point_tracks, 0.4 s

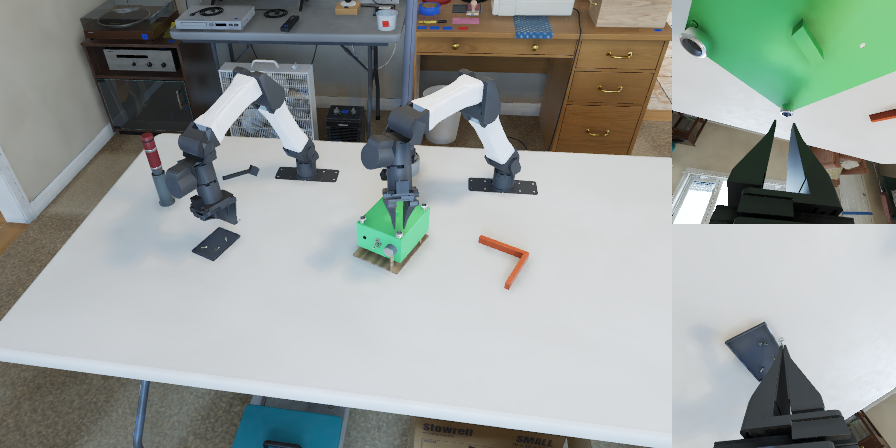R -270 -10 1446, 15 83 53, 70 29 -66, 1. L 151 1 1310, 6 98 16, 100 -6 1, 20. Camera 979, -5 -77 -64
0: (221.5, 179.6, 1.382)
1: (231.1, 218.1, 1.453)
2: (235.7, 220.4, 1.439)
10: (396.0, 173.5, 1.290)
11: (406.2, 222.9, 1.310)
12: (389.6, 223.9, 1.309)

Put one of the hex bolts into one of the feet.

0: (244.4, 170.6, 1.362)
1: (260.6, 210.4, 1.424)
2: (264.1, 212.0, 1.408)
10: (410.2, 155.2, 1.278)
11: (408.6, 206.7, 1.297)
12: (392.2, 203.2, 1.307)
